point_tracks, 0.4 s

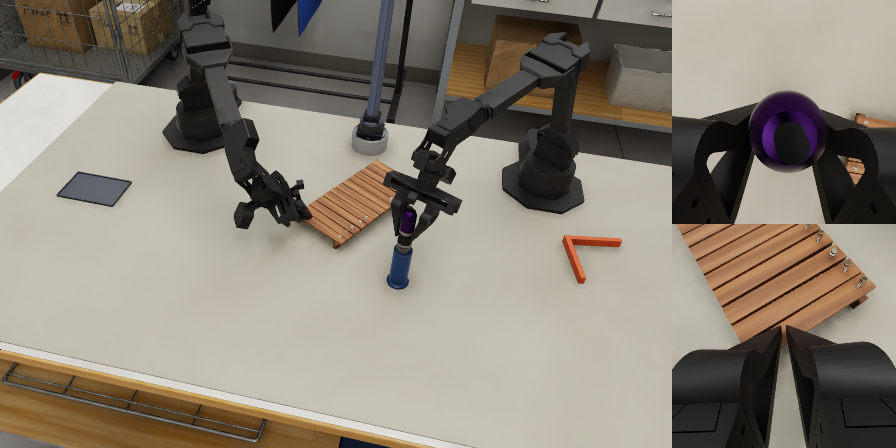R -67 -19 1256, 58 44 69, 30 67 -68, 4. L 138 19 1069, -28 89 37, -82 -42 39, 30. Camera 887, 4 -73 -69
0: (271.7, 190.0, 1.173)
1: (304.4, 211.5, 1.264)
2: (307.2, 218.4, 1.247)
10: (425.8, 176.8, 1.025)
11: (394.0, 227.5, 1.079)
12: (416.0, 238.3, 1.059)

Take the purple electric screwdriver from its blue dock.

0: (271.7, 189.9, 1.173)
1: (304.4, 211.5, 1.264)
2: (307.2, 218.3, 1.247)
10: (430.1, 156.2, 0.991)
11: (398.0, 210.0, 1.043)
12: (418.6, 219.9, 1.026)
